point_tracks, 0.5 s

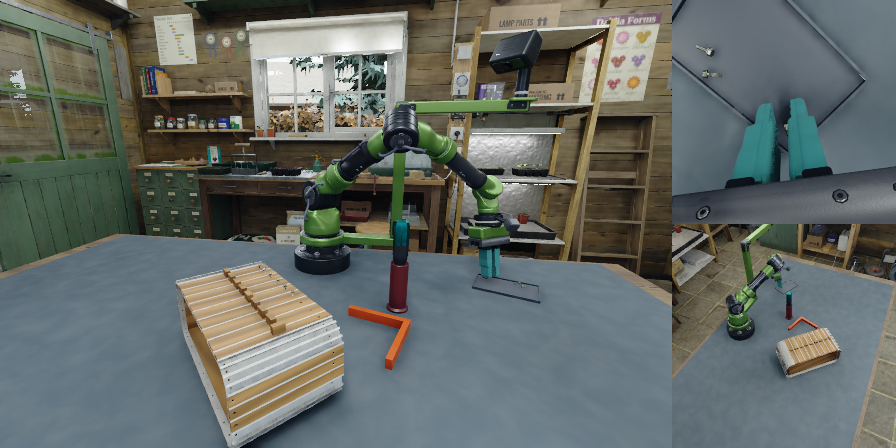R 410 126 824, 7 99 8, -94 9 -34, 13. Camera 366, 0 -97 -26
0: (487.5, 225.7, 0.815)
1: (493.5, 269.6, 0.830)
2: (483.9, 271.3, 0.819)

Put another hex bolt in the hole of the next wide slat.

0: (486.7, 229.6, 0.818)
1: (492.7, 273.3, 0.833)
2: (483.0, 275.0, 0.822)
